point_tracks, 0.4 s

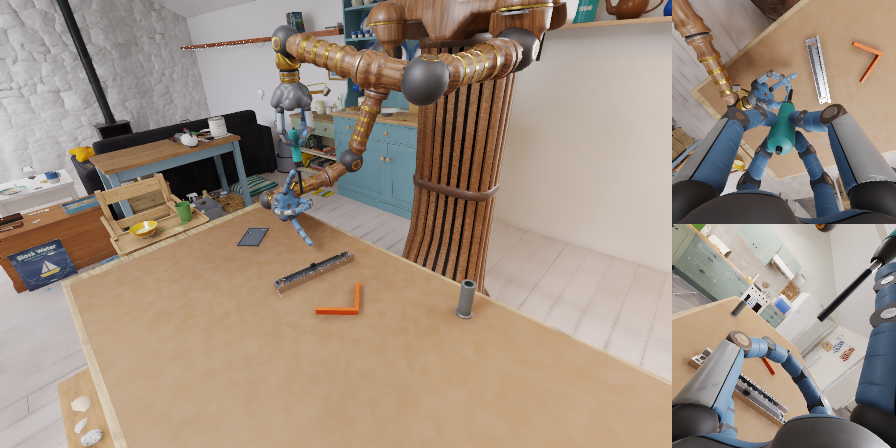R -119 -53 1211, 61 18 -77, -77 36 -53, 0, tips 0 -8 162, 140 0 162, 0 7 162, -140 0 162. L -133 -277 1075, 2 81 58, 85 30 -44, 28, tips 0 23 177, 24 -4 179, -3 -25 179, -24 2 175. Base. Camera 737, -7 -87 -49
0: (286.5, 204.2, 1.303)
1: (304.9, 207.7, 1.216)
2: (300.5, 209.6, 1.206)
3: (0.000, -0.008, 0.162)
4: (0.140, 0.000, 0.162)
5: (0.000, 0.007, 0.162)
6: (-0.140, 0.000, 0.162)
10: (291.0, 101.0, 1.005)
11: (300.4, 140.0, 1.064)
12: (288.8, 137.3, 1.086)
13: (0.000, 0.023, 0.177)
14: (0.024, -0.004, 0.179)
15: (-0.003, -0.025, 0.179)
16: (-0.024, 0.002, 0.175)
base: (0.000, 0.000, 0.000)

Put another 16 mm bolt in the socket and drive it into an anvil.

0: (286.5, 204.1, 1.303)
1: (304.9, 207.7, 1.216)
2: (300.5, 209.5, 1.206)
3: (0.000, -0.007, 0.162)
10: (292.9, 112.0, 1.021)
11: (300.0, 149.4, 1.084)
12: (292.0, 147.5, 1.098)
13: (0.002, -0.005, 0.159)
14: (-0.017, -0.001, 0.150)
15: (-0.003, 0.018, 0.148)
16: (0.019, -0.002, 0.141)
